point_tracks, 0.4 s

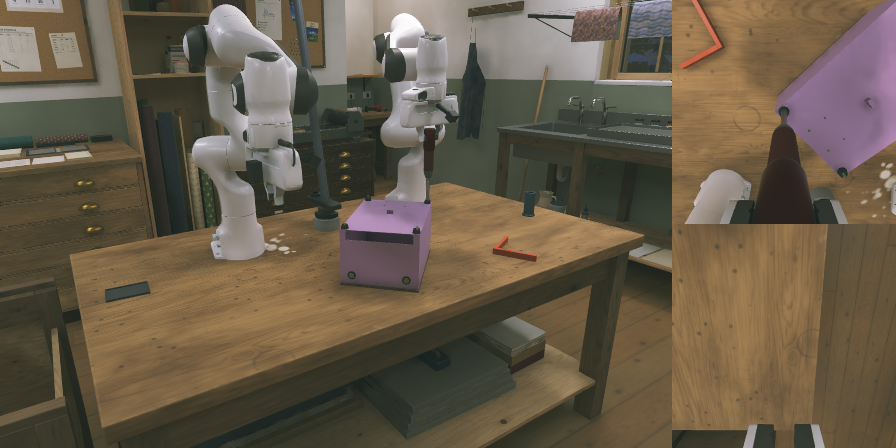R -127 -56 1010, 3 95 32, 51 26 -82, 13. L 282 -264 1454, 3 95 32, -86 19 -48, 36. Camera 592, -3 -95 -32
0: (270.2, 138.8, 0.972)
1: (271.1, 194.5, 1.024)
2: (277.5, 197.8, 0.997)
10: (429.8, 94.5, 1.416)
11: (421.3, 136.5, 1.440)
12: (435.6, 134.6, 1.467)

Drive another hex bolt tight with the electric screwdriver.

0: (270.0, 138.8, 0.972)
1: (271.1, 194.5, 1.024)
2: (277.5, 197.8, 0.997)
10: (430.2, 89.1, 1.406)
11: (422.9, 131.3, 1.433)
12: (434.9, 129.8, 1.455)
